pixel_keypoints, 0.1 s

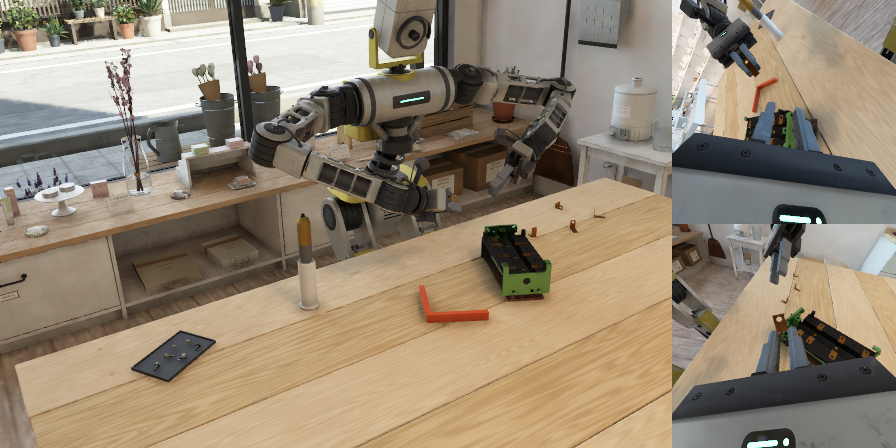R 275 -38 1547, 75 11 66, 66 -8 -74, 13. L 400 -92 1660, -68 67 -31, 9 49 87, 25. Base. Camera 760, -5 -92 -40

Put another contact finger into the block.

R599449490623475490630476497 L692389497669451507666439508 B500500500
